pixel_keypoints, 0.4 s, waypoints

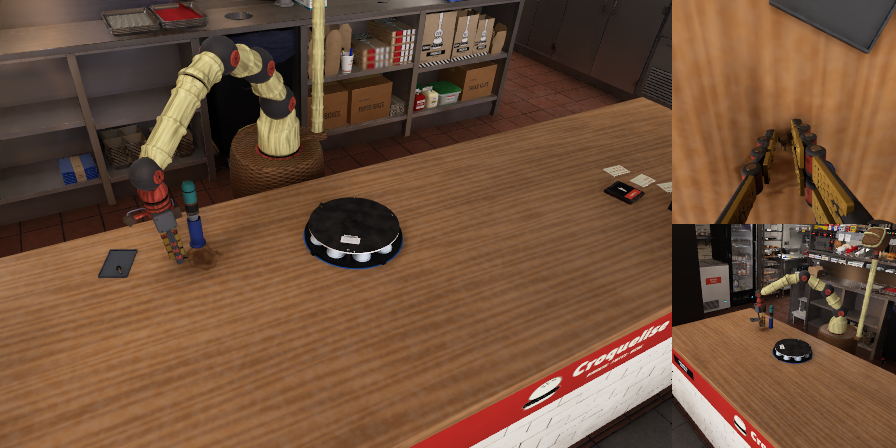R -448 86 1449, 8 76 65, -48 -54 69, 20. Base. Camera 988, 3 -79 -61

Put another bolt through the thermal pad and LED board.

R329496500343547505341541496 B500500500
